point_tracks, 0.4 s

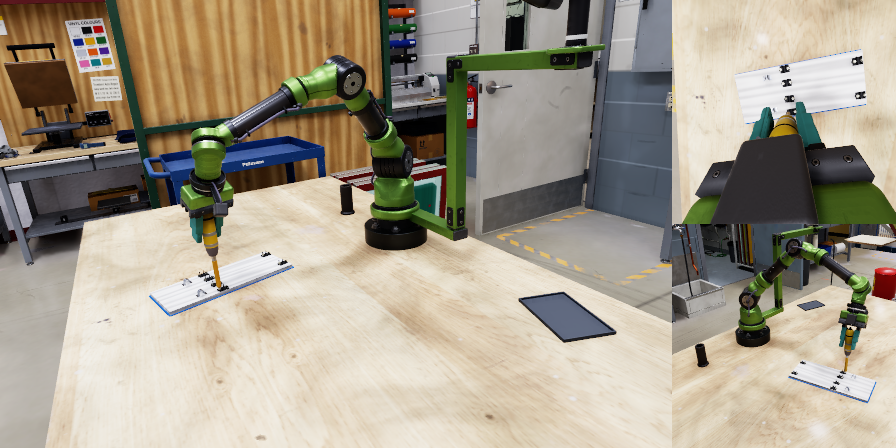R -281 18 999, -19 75 63, 77 -28 58, 34. Camera 473, -8 -94 -33
0: (206.6, 186.9, 0.923)
1: (194.0, 234.9, 0.983)
2: (217.0, 227.7, 1.014)

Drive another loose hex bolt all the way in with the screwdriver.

0: (207.0, 188.4, 0.924)
1: (201.7, 233.9, 0.994)
2: (210.2, 231.2, 1.006)
